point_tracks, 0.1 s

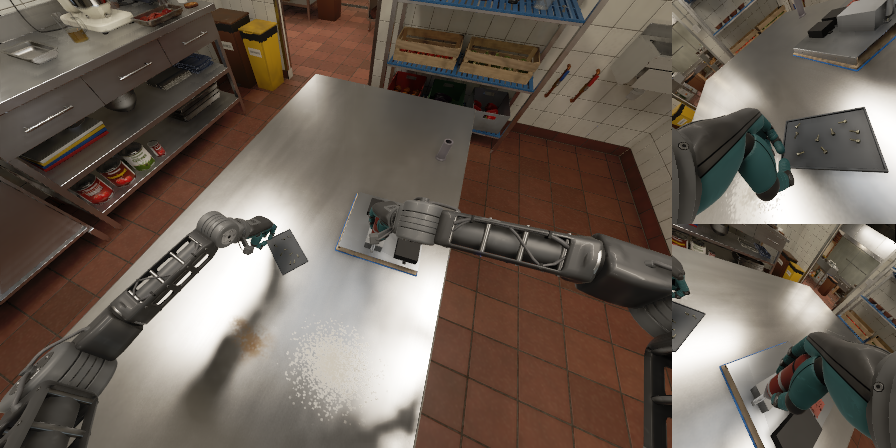R 119 20 633, 0 54 84, -20 -82 53, 27, tips 15 26 124, 24 67 125, 6 68 126, -11 43 56. L -234 60 763, -4 59 81, -48 70 -53, 2, tips 18 -35 107, 18 -59 108, 7 -44 74, -10 -40 66. Base. Head 1 58. Camera 1477, 0 -52 -85
0: (384.9, 204.1, 0.533)
1: (379.6, 237.3, 0.621)
2: (374.7, 223.4, 0.646)
3: (0.015, 0.026, 0.124)
4: (0.024, 0.067, 0.125)
5: (0.006, 0.068, 0.126)
6: (-0.011, 0.043, 0.056)
10: (257.9, 219.7, 0.666)
11: (264.3, 243.1, 0.757)
12: (268.5, 238.4, 0.769)
13: (0.018, -0.035, 0.107)
14: (0.018, -0.059, 0.108)
15: (0.007, -0.044, 0.074)
16: (-0.010, -0.040, 0.066)
base: (0.000, 0.000, 0.000)
head: (0.012, 1.020)

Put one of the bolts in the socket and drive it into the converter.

0: (384.7, 203.4, 0.532)
1: (378.6, 234.3, 0.625)
2: (375.3, 225.0, 0.642)
3: (0.018, 0.057, 0.112)
4: (0.022, 0.052, 0.120)
5: (0.006, 0.053, 0.120)
10: (257.9, 219.6, 0.666)
11: (264.4, 243.1, 0.757)
12: (268.5, 238.3, 0.769)
13: (0.017, -0.035, 0.106)
14: (0.018, -0.060, 0.108)
15: (0.007, -0.044, 0.075)
head: (0.013, 1.020)
